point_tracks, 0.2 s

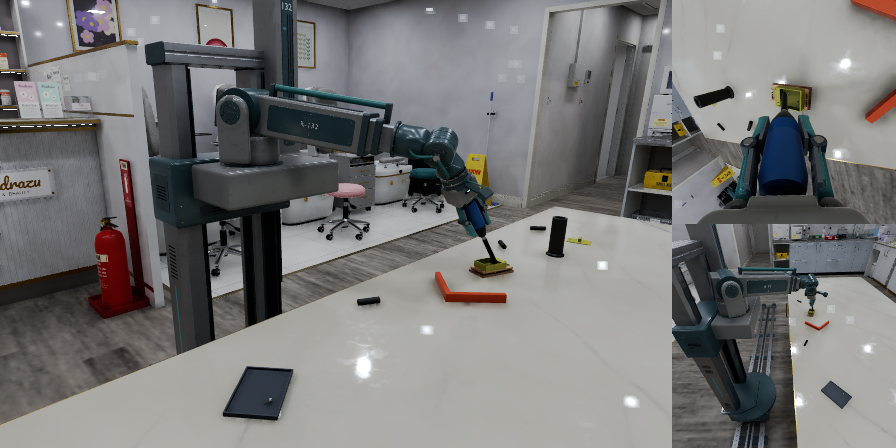R 345 2 1084, 50 75 43, -77 62 -18, 36. Base. Camera 425, 0 -96 -27
0: (457.9, 184.9, 1.032)
1: (484.6, 216.6, 1.089)
2: (468.4, 230.8, 1.079)
base: (0.000, 0.000, 0.000)

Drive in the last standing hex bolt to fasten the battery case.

0: (460.8, 181.1, 1.033)
1: (483.9, 216.4, 1.088)
2: (472.2, 225.9, 1.080)
